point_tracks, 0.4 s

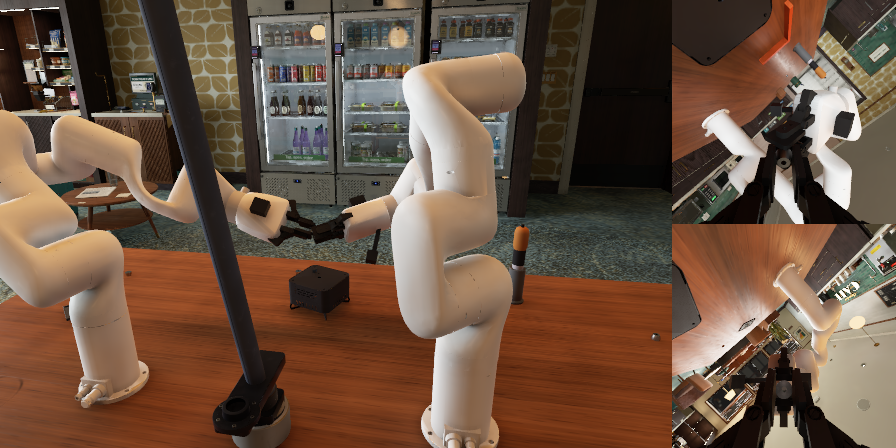R -28 20 1030, -94 30 -16, 3 -41 -91, 17. L -76 10 1033, 95 30 -11, 32 -86 40, 17. Camera 582, -2 -94 -33
0: (371.2, 216.0, 1.050)
1: (322.7, 234.7, 1.047)
2: (322.7, 228.4, 1.013)
10: (253.6, 211.9, 1.047)
11: (304.8, 220.4, 1.041)
12: (299.3, 234.2, 1.026)

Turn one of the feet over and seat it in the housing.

0: (371.2, 215.9, 1.050)
1: (322.7, 235.8, 1.054)
2: (322.7, 227.0, 1.006)
10: (253.6, 211.9, 1.047)
11: (304.1, 222.1, 1.039)
12: (300.0, 232.3, 1.028)
